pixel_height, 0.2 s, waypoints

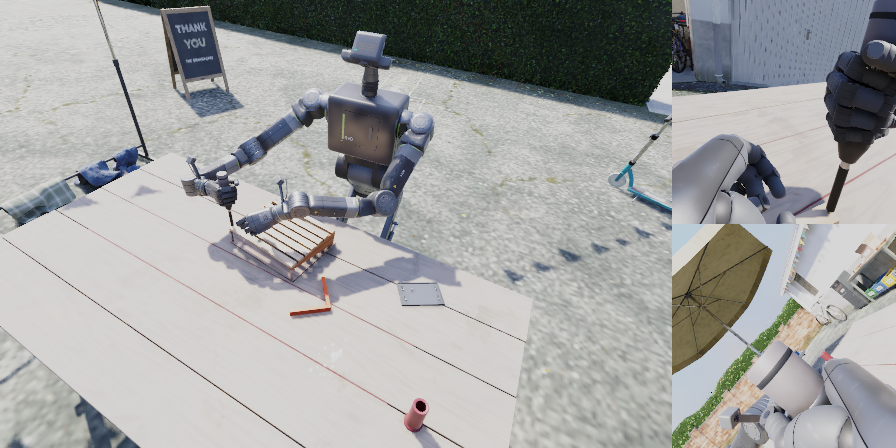R -284 698 1003, 98 -9 16, 15 -15 -98, 0, tips 36 65 102, 20 35 72, 5 33 72, -9 29 68, -21 28 67. L -279 820 953, -58 69 44, 71 16 69, 4, tips 17 -33 106, 18 -61 108, 6 -43 74, -10 -41 66, -21 -39 59. Base. Camera 948, 3 65 76, 100 -5 0

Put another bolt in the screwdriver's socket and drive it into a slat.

R242186247501500500500t498505497i502510483m500509485r498514484l499511480 L245222128500500500499t500500500i500501500m500500500r500500500l500500500 B500500500
